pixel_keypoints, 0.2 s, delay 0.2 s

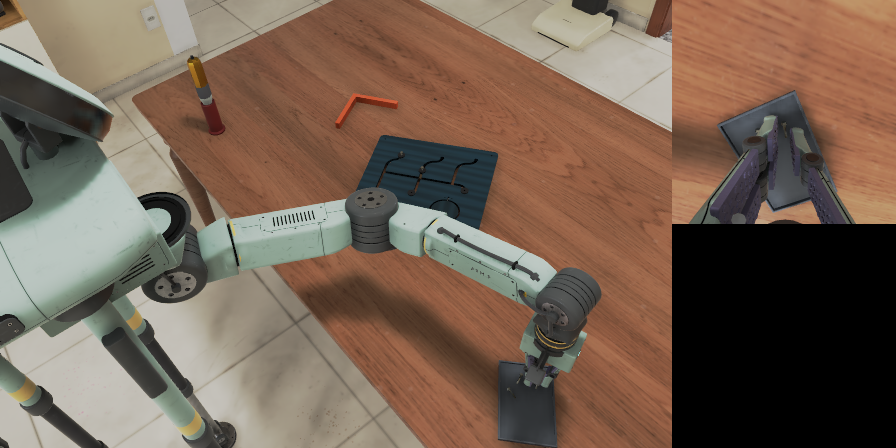R 359 266 1010, 11 64 76, 81 38 -44, 12. Base. Camera 1014, -11 -64 -76

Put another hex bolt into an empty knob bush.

R714675504693719503710731504
